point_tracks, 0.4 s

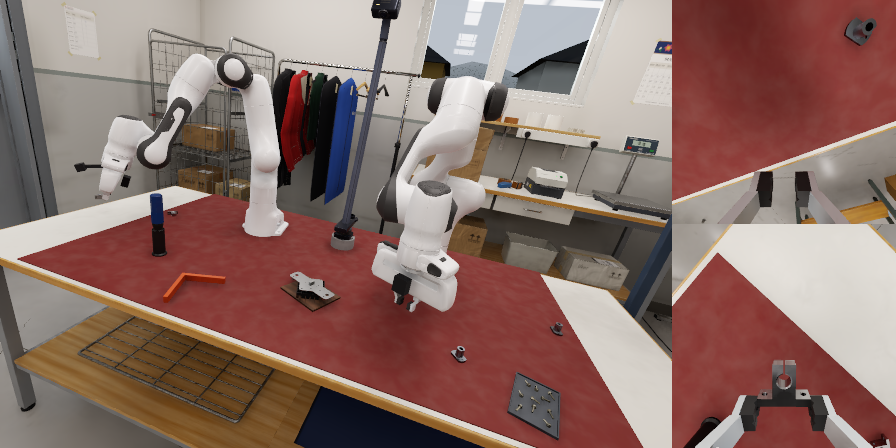R -808 -107 1155, -41 89 20, -41 -37 84, 41. L 163 184 769, -14 93 35, 72 34 -61, 18. Camera 576, 13 -93 -35
0: (116.1, 161.2, 1.132)
1: (105.0, 195.2, 1.130)
2: (108.1, 190.1, 1.181)
10: (415.8, 255.8, 0.726)
11: (411.4, 305.2, 0.757)
12: (397.6, 297.4, 0.780)

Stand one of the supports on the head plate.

0: (104.2, 141.8, 1.092)
1: (96.4, 177.5, 1.098)
2: (97.8, 173.7, 1.138)
10: (415.6, 255.8, 0.727)
11: (411.3, 305.1, 0.757)
12: (397.6, 297.4, 0.780)
